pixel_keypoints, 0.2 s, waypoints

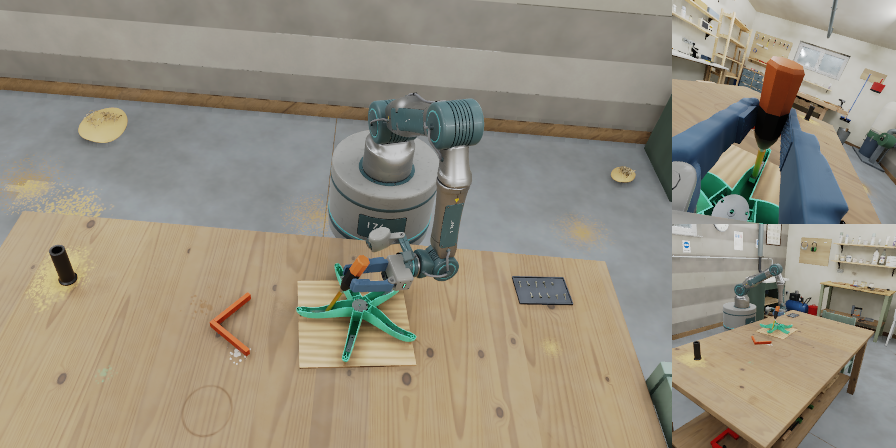R 32 116 1484, -95 8 -31, -26 -74 62, 31. Base. Camera 1283, 6 -71 -70

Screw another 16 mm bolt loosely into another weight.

R558557494516575496511554492 B500501500
